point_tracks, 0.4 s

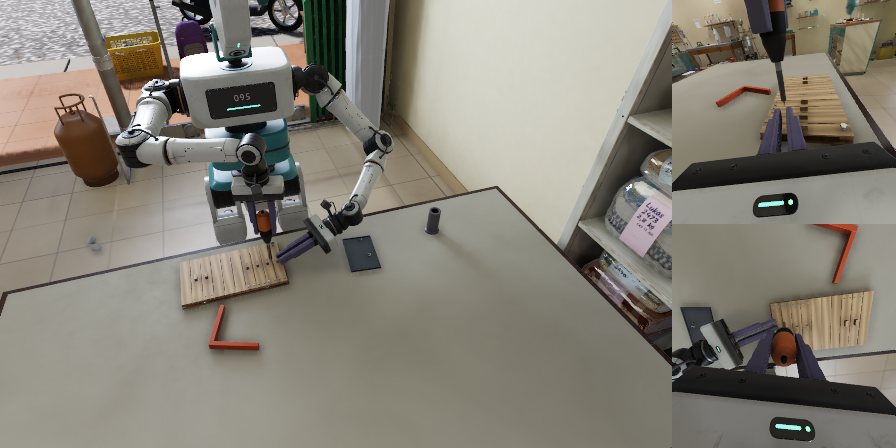R -199 13 1209, 2 75 66, -100 3 -1, 37. L -166 103 1308, -84 52 -16, -48 -58 65, 9. Base. Camera 1761, -2 -75 -66
0: (258.5, 193.9, 1.129)
1: (274.6, 227.3, 1.209)
2: (254.1, 228.0, 1.208)
10: (313.9, 235.9, 1.327)
11: (278.6, 253.8, 1.318)
12: (282.5, 259.9, 1.299)
base: (0.000, 0.000, 0.000)

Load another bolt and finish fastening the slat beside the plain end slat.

0: (240.6, 200.1, 1.113)
1: (256.4, 233.3, 1.194)
2: (239.1, 234.7, 1.191)
10: (333.3, 224.1, 1.310)
11: (303.5, 248.3, 1.331)
12: (308.2, 254.6, 1.314)
